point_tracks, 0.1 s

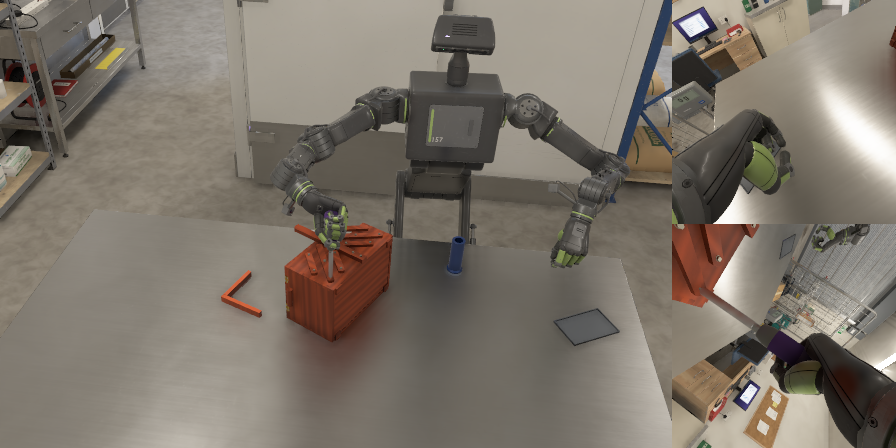R -6 49 1564, 8 78 -62, 97 7 22, 0, tips 35 62 103, 20 36 71, 5 35 70, -9 31 65, -21 38 54. L 595 107 1853, -30 72 63, 24 -58 78, 0, tips 18 -36 106, 19 -58 108, 7 -44 74, -10 -41 66, -21 -39 60. Base. Camera 2090, 1 -80 -60
0: (328.4, 204.5, 1.638)
1: (328.2, 243.8, 1.562)
2: (336.5, 244.3, 1.566)
3: (0.035, 0.062, 0.103)
4: (0.020, 0.036, 0.071)
5: (0.005, 0.035, 0.070)
6: (-0.009, 0.031, 0.065)
7: (-0.021, 0.038, 0.054)
10: (574.0, 230.6, 1.778)
11: (551.2, 259.4, 1.861)
12: (551.4, 264.0, 1.845)
13: (0.018, -0.036, 0.106)
14: (0.019, -0.058, 0.108)
15: (0.007, -0.044, 0.074)
16: (-0.010, -0.041, 0.066)
17: (-0.021, -0.039, 0.060)
base: (0.000, 0.000, 0.000)

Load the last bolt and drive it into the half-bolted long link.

0: (328.1, 206.9, 1.641)
1: (327.9, 246.0, 1.565)
2: (336.3, 246.6, 1.569)
3: (0.034, 0.064, 0.103)
4: (0.022, 0.046, 0.057)
5: (0.005, 0.043, 0.058)
6: (-0.010, 0.042, 0.052)
10: (573.8, 230.6, 1.778)
11: (551.1, 259.4, 1.861)
12: (551.3, 264.0, 1.845)
15: (0.007, -0.043, 0.073)
